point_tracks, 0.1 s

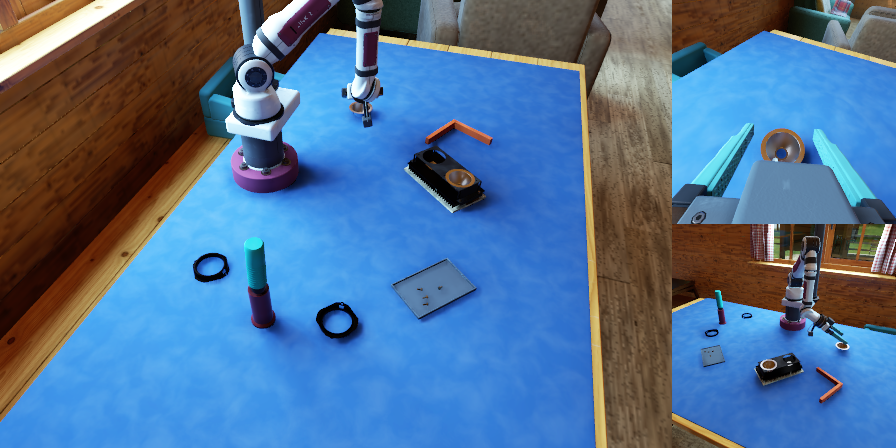R 71 -375 1424, 0 -19 98, 100 -4 0, 80. Camera 814, 0 -71 -71
0: (361.9, 90.2, 1.307)
1: (342.2, 94.0, 1.425)
2: (376.7, 92.6, 1.424)

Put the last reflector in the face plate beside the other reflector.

0: (365.8, 88.3, 1.307)
1: (349.4, 95.0, 1.423)
2: (369.5, 90.9, 1.427)
